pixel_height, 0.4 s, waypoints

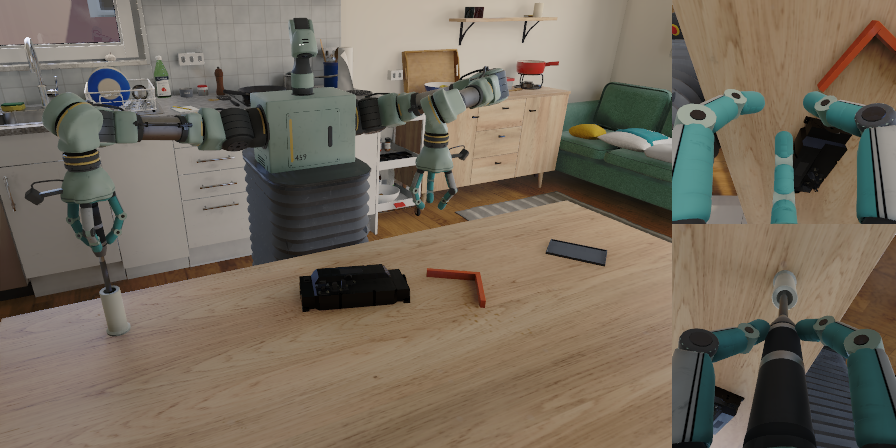R -469 413 845, -1 100 -2, -25 1 97, 23, tips 0 -22 146, 18 9 145, -15 8 144. L 242 454 1146, 0 100 0, 81 0 -59, 40, tips 0 28 147, 24 -14 146, -24 -14 147. Base. Camera 625, 0 41 91, 100 1 0

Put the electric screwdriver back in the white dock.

R104268150500500500485t502523488i476479481m515489490 L430201172500500500499t500501500i500500500m500500500 B500500500
